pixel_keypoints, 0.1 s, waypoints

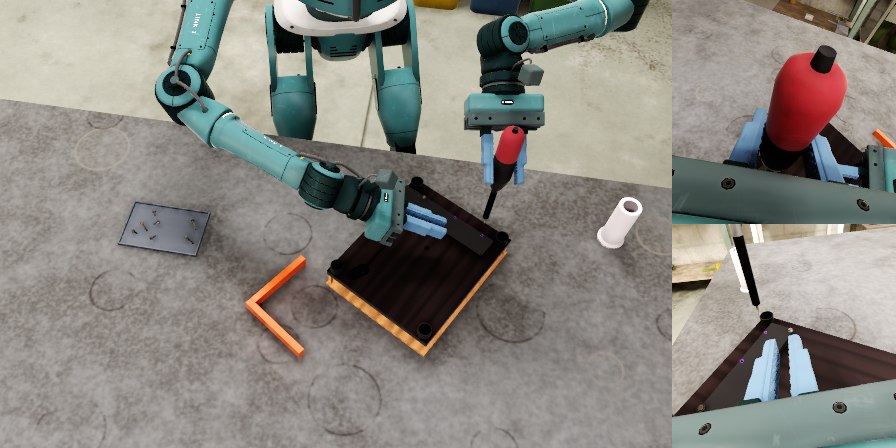R 169 5 1133, 92 32 24, -10 77 -63, 11. L 251 -71 1022, -1 100 -5, -100 -1 0, 34. Base. Camera 1830, 0 -54 -84

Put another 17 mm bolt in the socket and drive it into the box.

R552464486597532498594550494 L664324516655439516674440516 B500500500
